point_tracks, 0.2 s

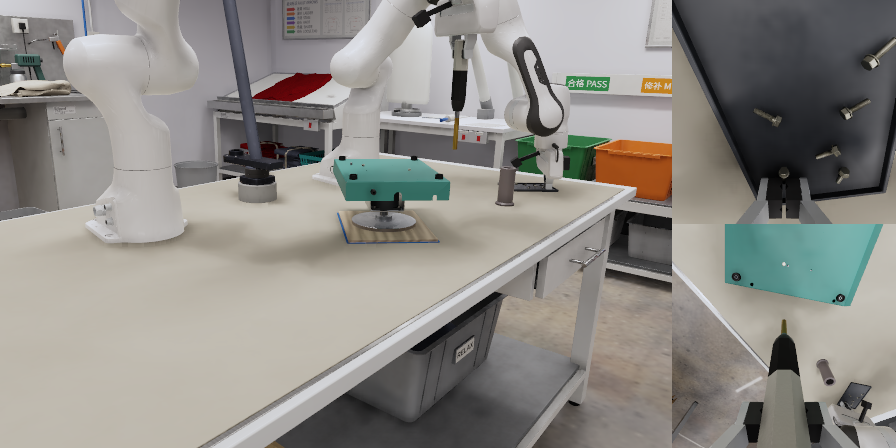R 259 -352 1142, 2 96 29, -27 -27 92, 28. L 616 -114 1617, 4 96 27, 17 -27 95, 2. Camera 345, 2 -96 -28
0: (463.6, -11.4, 1.107)
1: (466.9, 51.5, 1.119)
2: (455.6, 51.8, 1.164)
10: (549.8, 142.3, 1.584)
11: (546.4, 182.8, 1.627)
12: (547.8, 184.4, 1.606)

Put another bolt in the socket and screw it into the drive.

0: (463.9, -10.9, 1.108)
1: (463.9, 52.0, 1.133)
2: (459.2, 52.2, 1.151)
10: (549.9, 139.5, 1.581)
11: (546.4, 180.1, 1.626)
12: (548.0, 181.9, 1.602)
